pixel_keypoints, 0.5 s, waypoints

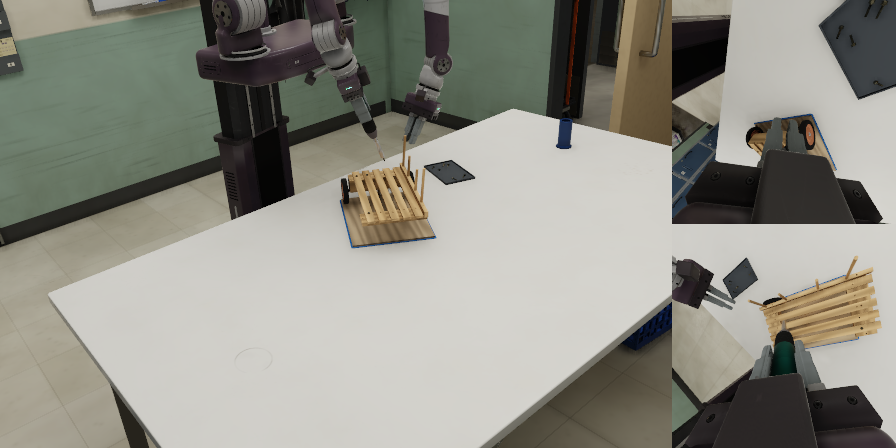R 69 -274 1580, 38 66 64, 3 69 -73, 31. L 211 -245 1839, -32 90 31, 83 42 -37, 10. Base. Camera 794, -8 -88 -47

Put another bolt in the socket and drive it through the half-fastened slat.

R529287451536353444537364445 L599334513598387537586386530 B500500500
